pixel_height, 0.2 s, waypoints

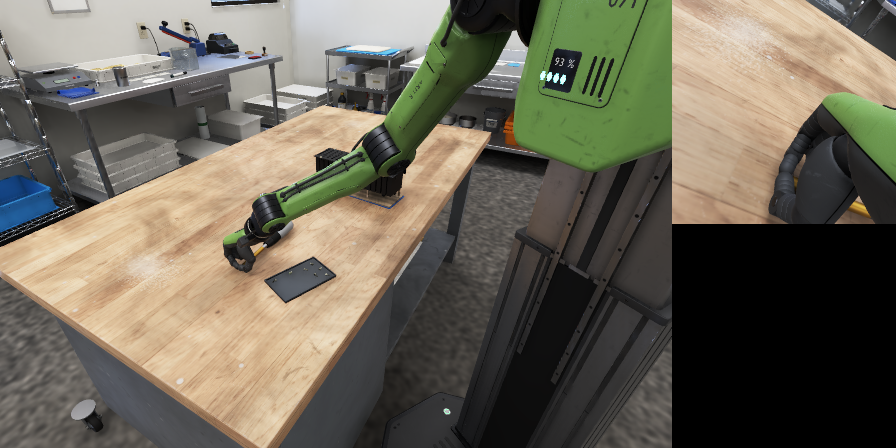R -246 607 735, -5 100 -5, -80 -1 59, 0, tips 18 38 106, 19 51 108, 6 45 64, -10 42 57. Base. Camera 606, 0 54 84, 100 0 0

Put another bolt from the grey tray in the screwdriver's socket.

R239268000499501502500t500502499i501495496m500500500r500500500
